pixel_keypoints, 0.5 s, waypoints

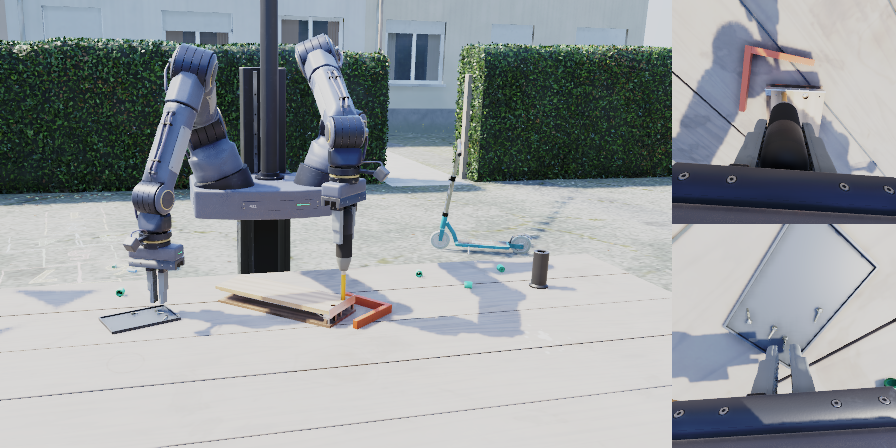R -393 162 1447, -2 97 23, -97 -7 22, 12. L 16 26 1416, -1 97 23, -53 19 -83, 36. Base. Camera 538, 2 -97 -23

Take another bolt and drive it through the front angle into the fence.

R320530500 L507438501502522506511516496 B500500500
